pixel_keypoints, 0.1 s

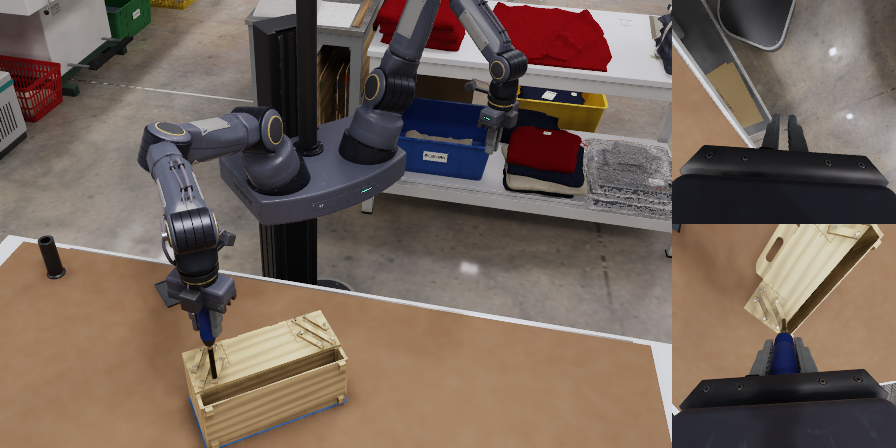R -235 186 1191, -1 79 62, 93 23 -27, 30. L 401 -197 1681, -3 79 61, 67 -44 60, 11. Base. Camera 1186, 2 -79 -62

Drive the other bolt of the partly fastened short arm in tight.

R364578500367650495377651505 L662322500657381500650388500
